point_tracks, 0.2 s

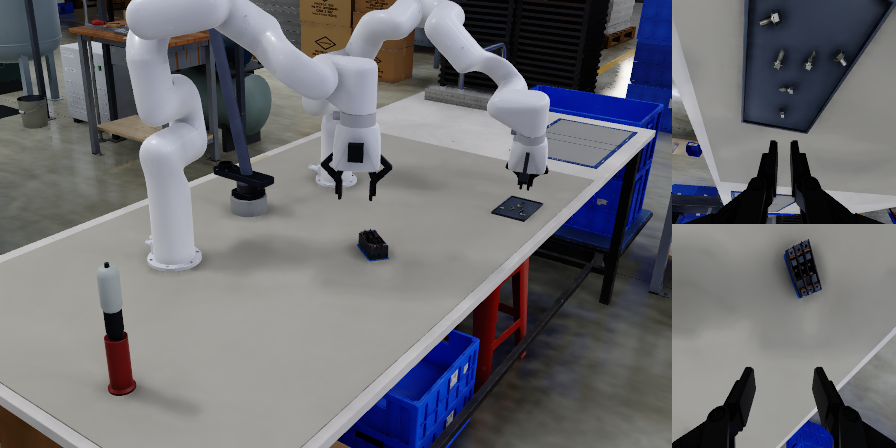R 43 -76 1566, -2 91 42, 100 5 -8, 60. L 536 -124 2031, 9 72 69, -94 -15 29, 13. Camera 788, 2 -91 -41
0: (356.4, 135.7, 1.516)
1: (336.4, 187.4, 1.569)
2: (373.1, 189.3, 1.563)
10: (528.5, 145.6, 1.948)
11: (518.6, 178.5, 2.035)
12: (530.6, 180.1, 2.026)

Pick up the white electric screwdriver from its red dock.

0: (343.5, 126.1, 1.476)
1: (323.5, 178.4, 1.535)
2: (360.3, 182.6, 1.518)
10: (528.5, 145.5, 1.948)
11: (518.6, 178.5, 2.035)
12: (530.6, 180.1, 2.026)
